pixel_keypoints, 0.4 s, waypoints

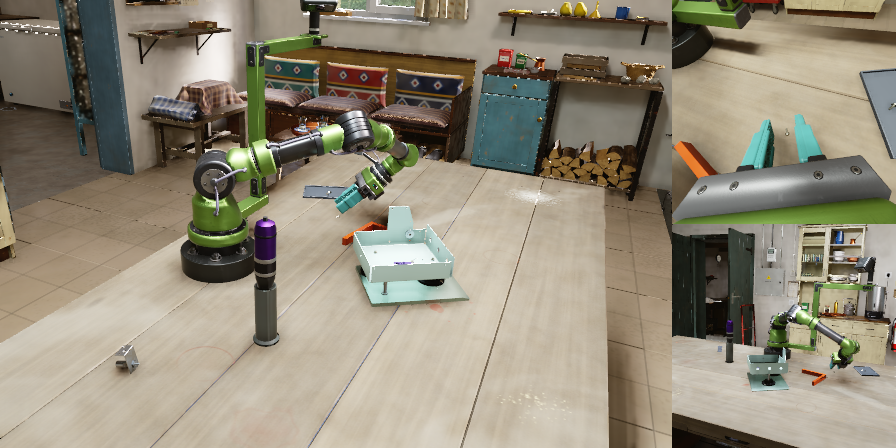R 15 -54 1492, -78 60 18, -11 -42 90, 31. Camera 1361, 4 -91 -41

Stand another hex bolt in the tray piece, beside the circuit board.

R543437505505473499503462499
